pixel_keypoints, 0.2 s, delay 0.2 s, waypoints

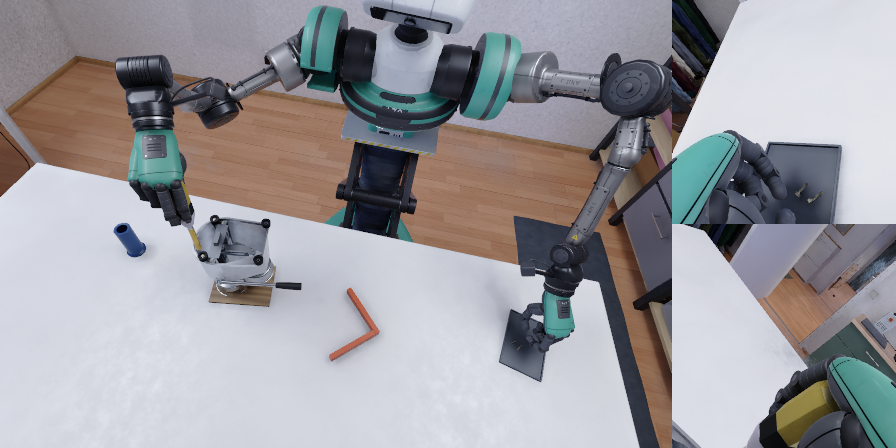R -267 -24 627, -5 72 69, 23 68 -69, 26, tips 15 23 124, 24 65 125, 7 64 125, -10 44 56, -22 42 51. L 449 262 859, -25 57 78, -16 -82 55, 2, tips 17 -35 106, 18 -59 108, 6 -43 74, -10 -40 66, -21 -39 60. Base. Camera 851, 5 -60 -80

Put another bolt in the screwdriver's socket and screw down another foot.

R326388498347468491345486507t503529490i497484494m500490496r500500500l500500500 L724634499686658497688668502t500500500i500501500m500500500r500500499l500500500 B500500500
